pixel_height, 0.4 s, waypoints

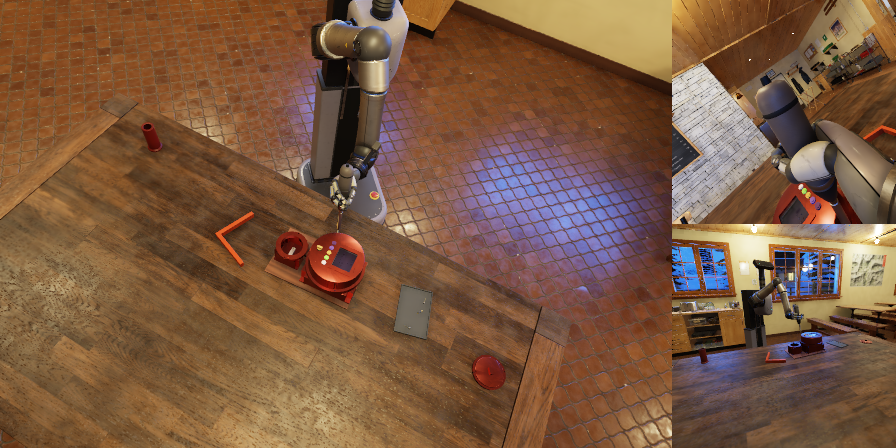R 122 909 618, 21 -2 -98, -98 -4 -20, 0, tips 14 40 101, 18 46 104, 3 46 104, -11 44 102. Base. Camera 1168, 9 85 52, 100 -10 0

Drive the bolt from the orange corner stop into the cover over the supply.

R346205247500500500500t503508497i499492497m500499499r500500500 B500500500
